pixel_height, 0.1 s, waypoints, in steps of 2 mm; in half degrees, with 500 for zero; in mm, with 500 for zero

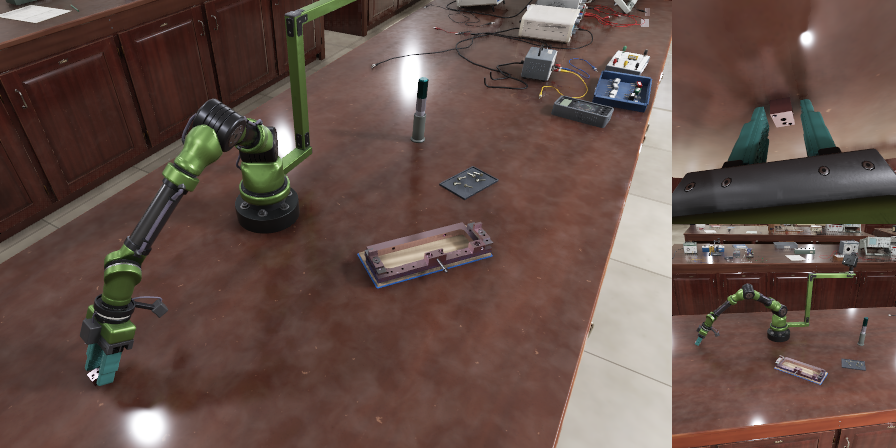R -469 792 540, -34 87 -37, 73 0 -68, 38. Camera 1572, -1 63 77, 100 2 0

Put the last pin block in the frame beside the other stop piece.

R099369390501501499462
